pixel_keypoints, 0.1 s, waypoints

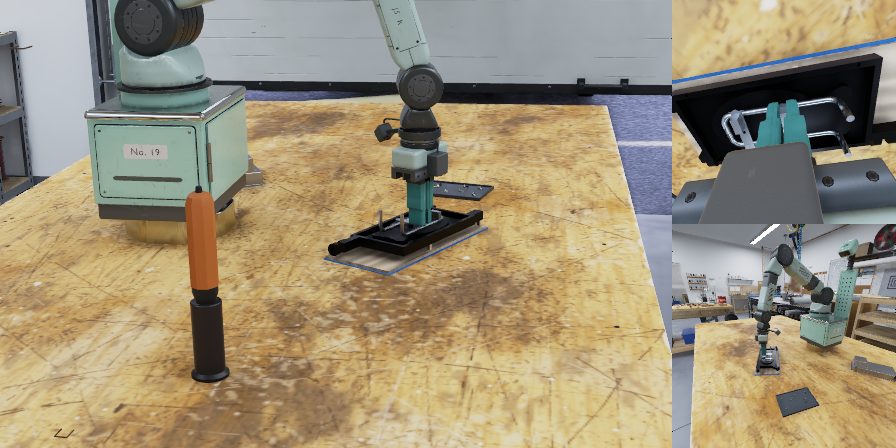R 142 -11 1761, 3 95 30, -63 25 -73, 7. Camera 570, -2 -95 -30

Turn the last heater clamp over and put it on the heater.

R582385500589484503576494497
